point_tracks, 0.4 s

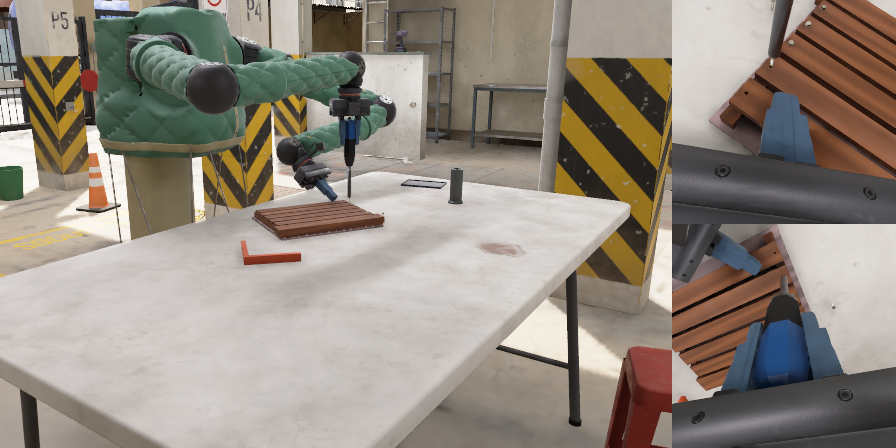R 40 -243 1814, 0 96 27, 97 -7 25, 31. L -11 -84 1879, 64 69 -34, -62 21 -75, 0. Base. Camera 470, 0 -96 -27
0: (348.8, 97.9, 1.782)
1: (340.2, 140.0, 1.808)
2: (357.0, 139.4, 1.821)
10: (306.7, 168.9, 1.919)
11: (329.3, 195.8, 1.872)
12: (333.5, 194.6, 1.887)
base: (0.000, 0.000, 0.000)

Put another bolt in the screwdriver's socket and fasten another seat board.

0: (349.0, 101.5, 1.785)
1: (345.5, 143.3, 1.815)
2: (352.1, 143.0, 1.820)
10: (306.7, 168.9, 1.919)
11: (329.4, 195.8, 1.872)
12: (333.5, 194.6, 1.887)
